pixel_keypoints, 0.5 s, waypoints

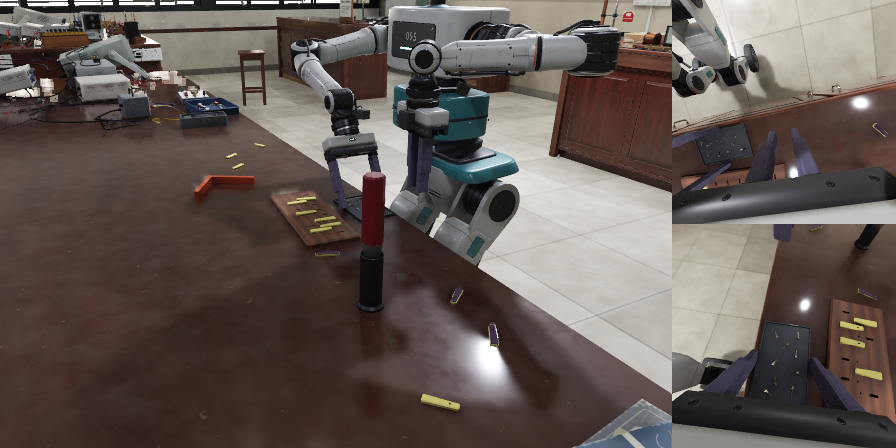R 65 -58 1291, 22 97 -7, -90 18 -40, 96. L 174 -86 1108, 0 91 41, 37 38 -85, 27. Base. Camera 489, 0 -91 -40

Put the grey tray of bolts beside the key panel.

R515397501548460503502472499 L583356501586444500575434500
